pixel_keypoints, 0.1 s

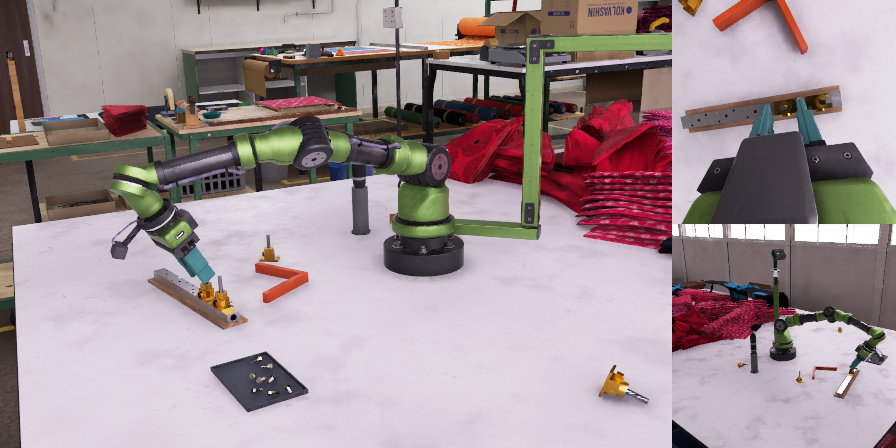R -250 86 1364, 43 72 55, 61 21 -76, 35. Camera 540, -4 -96 -29

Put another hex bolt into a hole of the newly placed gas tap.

R327480496355545497371556494
